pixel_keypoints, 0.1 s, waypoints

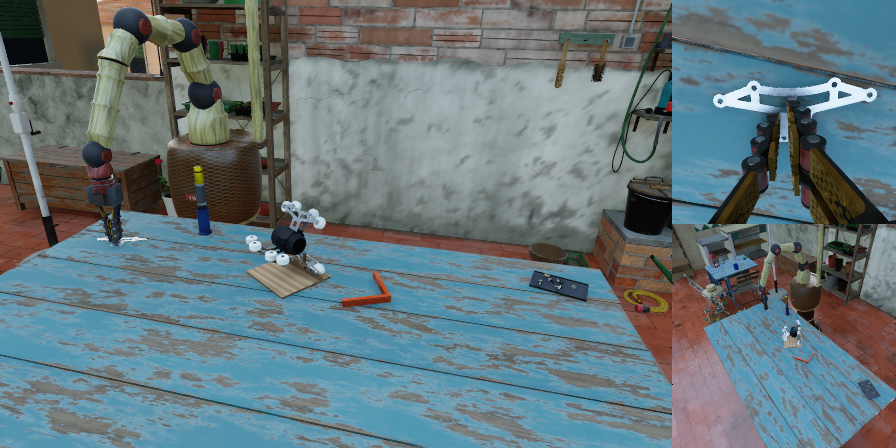R -734 40 1447, -3 91 42, 100 2 2, 7. Base. Camera 664, 2 -91 -41

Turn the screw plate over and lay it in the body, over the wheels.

R271463498276514498281514498 B500499500
